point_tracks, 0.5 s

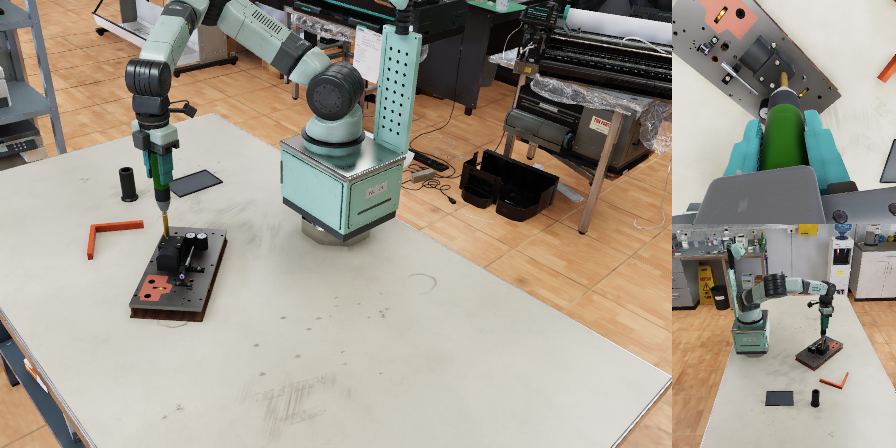R -391 -109 1376, -6 84 55, -80 -36 47, 34. Camera 933, 5 -84 -54
0: (153.1, 123.7, 1.311)
1: (167.0, 177.7, 1.363)
2: (150.5, 169.8, 1.389)

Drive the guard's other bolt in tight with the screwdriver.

0: (153.3, 125.8, 1.314)
1: (165.8, 179.0, 1.369)
2: (152.1, 172.3, 1.391)
